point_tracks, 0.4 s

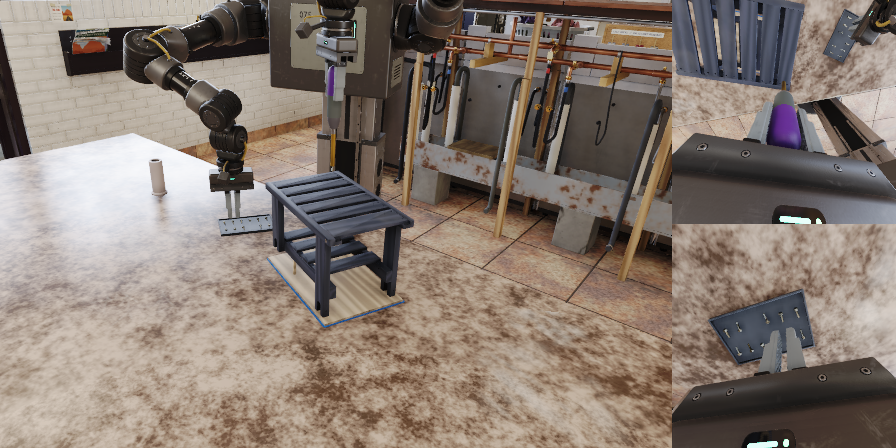R -275 -30 1357, -3 90 44, -97 8 -22, 9. L -4 -289 1116, -4 90 44, -42 -42 81, 32. Base. Camera 624, 3 -90 -44
0: (229.9, 169.8, 1.304)
1: (238.2, 211.5, 1.360)
2: (227.4, 212.3, 1.354)
10: (335.6, 34.6, 1.063)
11: (328.6, 89.8, 1.137)
12: (338.4, 94.7, 1.095)
base: (0.000, 0.000, 0.000)

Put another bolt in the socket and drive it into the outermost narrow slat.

0: (230.0, 169.7, 1.305)
1: (238.4, 211.5, 1.361)
2: (227.3, 212.3, 1.354)
10: (337.1, 35.4, 1.075)
11: (333.1, 91.5, 1.136)
12: (336.8, 93.3, 1.120)
